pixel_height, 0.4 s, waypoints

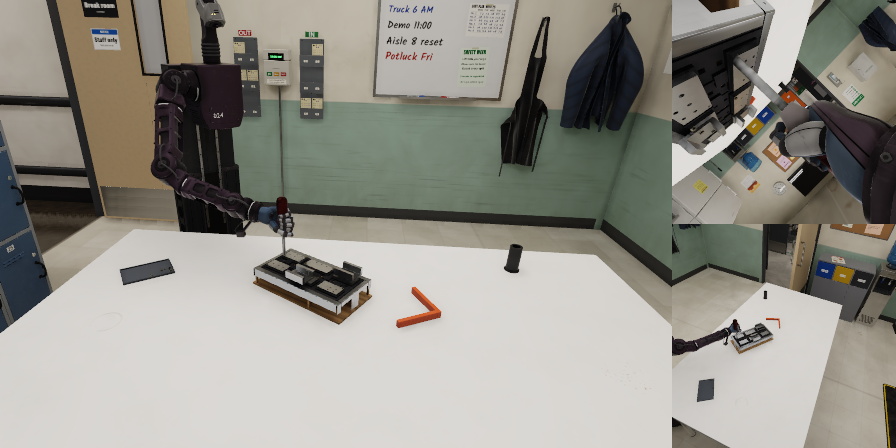R -121 503 1071, 57 10 -81, 80 15 58, 0, tips 30 53 86, 16 29 60, 5 28 60, -7 24 57, -18 24 55. Base. Camera 671, 1 41 91, 100 -2 0

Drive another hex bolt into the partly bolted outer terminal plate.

R289232164499500500500t499502499i501510486m500511490r499512490l499510481 B500500500
